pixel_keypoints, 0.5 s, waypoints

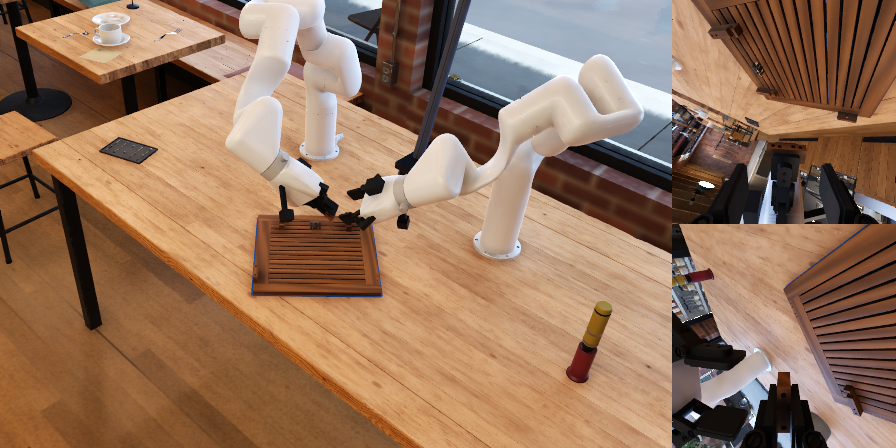R -24 -43 1637, 73 57 38, -61 29 73, 9. L 39 -42 1606, -73 17 67, -28 81 -51, 62. Camera 1137, 6 -80 -60

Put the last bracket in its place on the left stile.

R508451490526510509517512499 L602456457563505468557457453
